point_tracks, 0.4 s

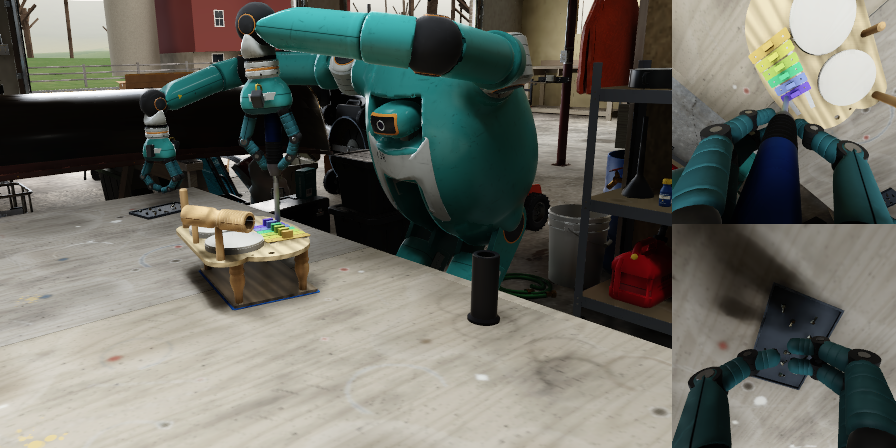R -465 -85 1623, 2 96 27, 95 6 -31, 7, tips 0 -12 130, 12 11 131, -12 11 131. L -111 -112 1081, 9 96 27, -99 5 15, 17, tips 0 18 145, 12 -17 146, -12 -16 147. Base. Camera 383, -3 -96 -26
0: (157.7, 146.7, 1.591)
1: (157.9, 191.0, 1.627)
2: (166.4, 191.5, 1.619)
3: (0.000, -0.012, 0.130)
4: (0.012, 0.011, 0.131)
5: (-0.012, 0.011, 0.131)
10: (264.5, 92.4, 1.049)
11: (262.7, 161.2, 1.084)
12: (282.8, 159.8, 1.079)
13: (0.000, 0.018, 0.145)
14: (0.012, -0.017, 0.146)
15: (-0.012, -0.016, 0.147)
base: (0.000, 0.000, 0.000)

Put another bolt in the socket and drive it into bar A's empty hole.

0: (157.4, 148.2, 1.591)
1: (160.9, 191.7, 1.635)
2: (163.0, 193.6, 1.612)
3: (0.000, -0.013, 0.130)
4: (0.012, 0.011, 0.130)
10: (264.4, 92.9, 1.049)
11: (266.8, 161.4, 1.083)
12: (278.8, 160.6, 1.080)
13: (0.000, -0.007, 0.133)
14: (0.012, 0.010, 0.132)
15: (-0.012, 0.002, 0.139)
